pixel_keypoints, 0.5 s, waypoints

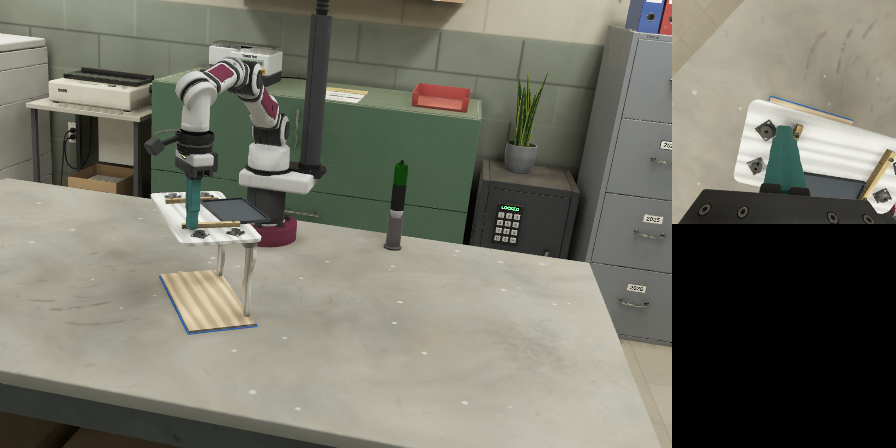R -269 -4 1376, -10 94 32, -57 -32 76, 0. Camera 669, 9 -94 -32

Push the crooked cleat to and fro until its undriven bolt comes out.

R358406501361504493351492509
